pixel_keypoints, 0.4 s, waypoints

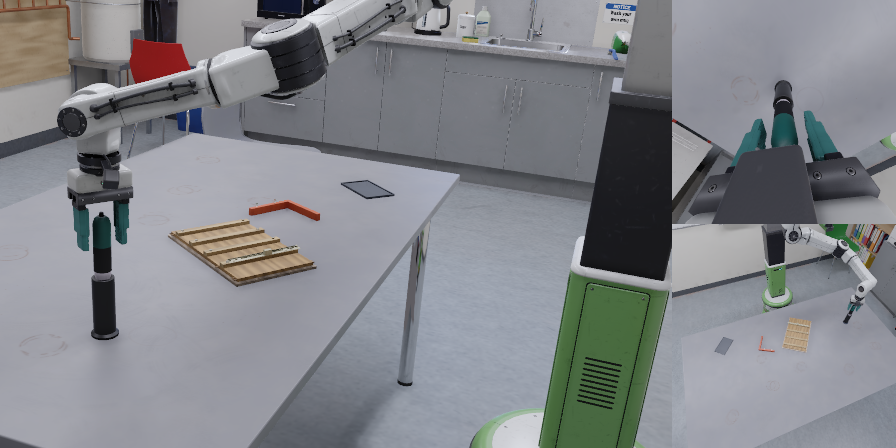R -398 25 1330, -7 94 34, 79 -16 59, 56. Base. Camera 682, 7 -94 -34

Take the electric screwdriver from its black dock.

R265427502256529511277524493
